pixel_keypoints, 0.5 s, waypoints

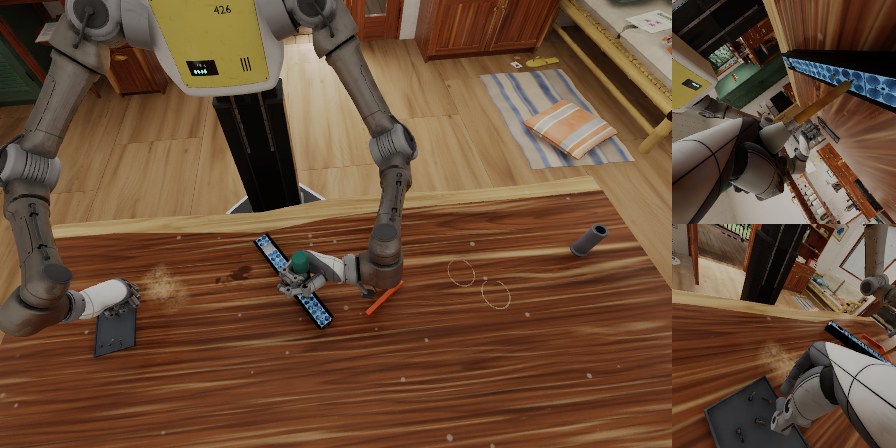R -535 207 882, -9 55 83, 71 -55 44, 0, tips 18 40 122, 19 62 124, 7 47 80, -11 43 71. L -122 148 739, -77 56 -31, 63 61 -48, 0, tips 22 -63 116, 21 -40 74, 6 -39 73, -10 -35 67. Base. Camera 869, -2 -56 -83

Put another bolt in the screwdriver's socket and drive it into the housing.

R268592500t500501500i500499500m500500500r500500499 L485553503444607504439597504t501492495i501493486m499489491r499491491 B500500500
